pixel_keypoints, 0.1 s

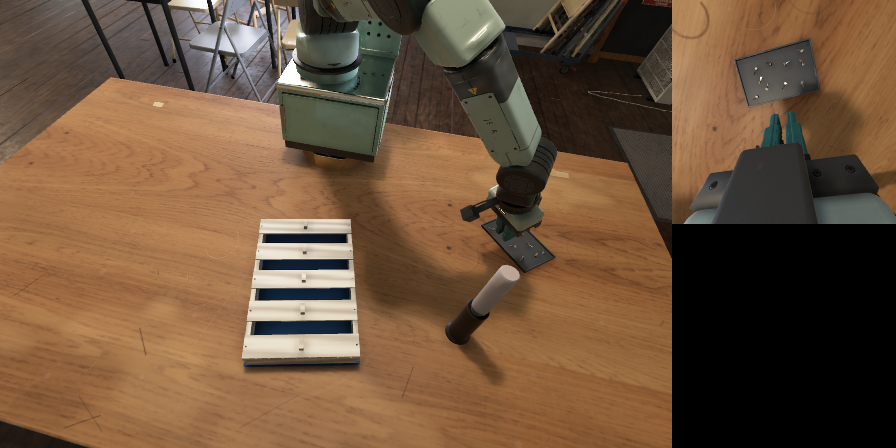R 366 16 723, 28 48 83, 38 74 -56, 11. Camera 651, 4 -61 -79

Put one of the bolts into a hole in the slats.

R696475500679506504690521506
